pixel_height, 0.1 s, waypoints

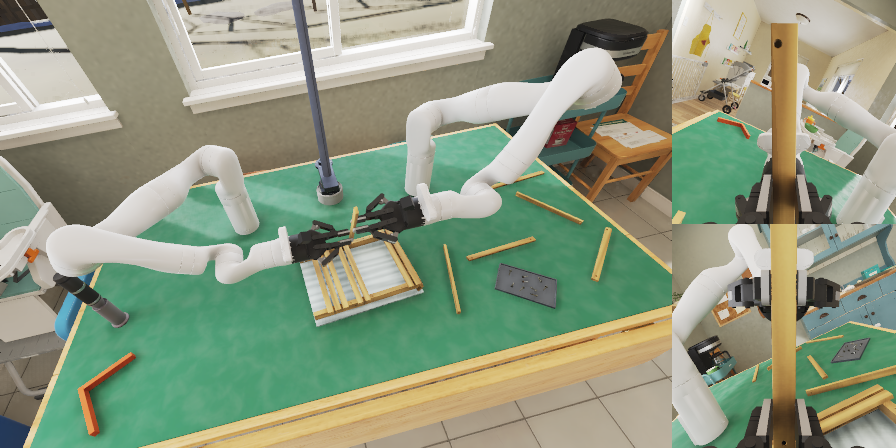R -42 629 547, 98 -1 20, 19 43 -88, 15. L 11 551 520, -98 0 -21, -19 -43 88, 15. Camera 795, -7 72 69, 100 10 0

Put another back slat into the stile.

R342237166499499501485 L361223244500500500521
